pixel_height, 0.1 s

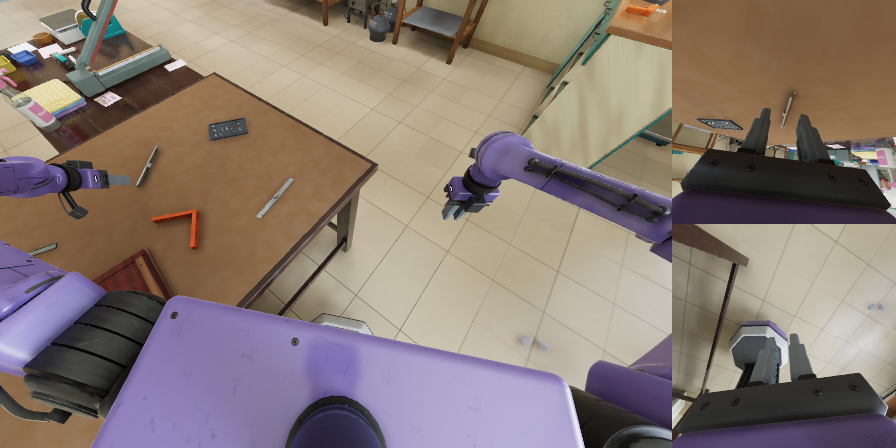R 307 517 313, 0 100 0, 100 0 -3, 19. L -663 543 446, 1 79 61, -100 0 1, 38. Base. Camera 629, 0 88 48, 100 0 0

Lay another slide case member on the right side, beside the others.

R451213111 L113185070501496500500 B500500500
